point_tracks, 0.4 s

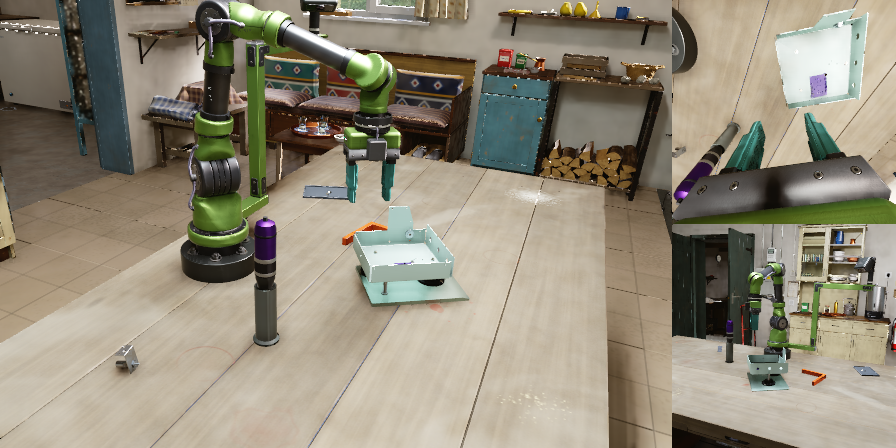R 62 -57 1024, -2 91 41, 98 -5 18, 56. Camera 1361, 4 -91 -41
0: (371.2, 130.3, 0.975)
1: (348.2, 193.7, 1.017)
2: (387.4, 191.9, 1.031)

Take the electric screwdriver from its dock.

0: (330.7, 103.9, 0.927)
1: (306.5, 171.3, 0.969)
2: (350.3, 170.0, 0.984)
